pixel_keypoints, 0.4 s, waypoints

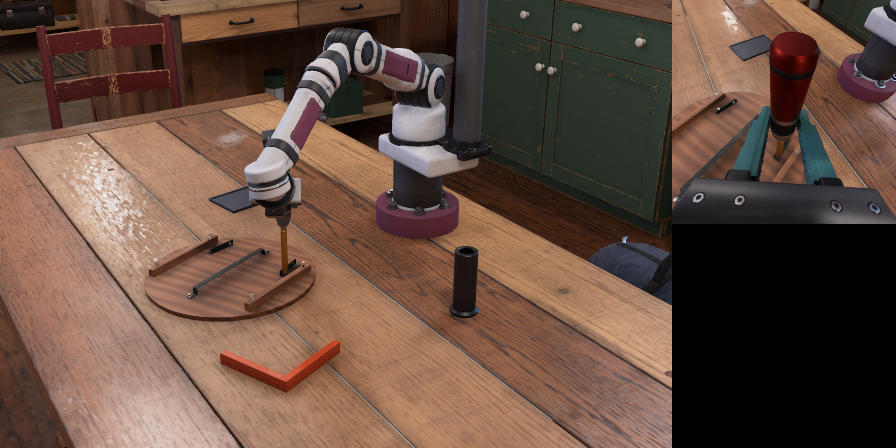R -93 -38 1529, 3 12 99, 100 0 -3, 30. Camera 1509, -2 -91 -41

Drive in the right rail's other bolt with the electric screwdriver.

R439452501441470501452470501
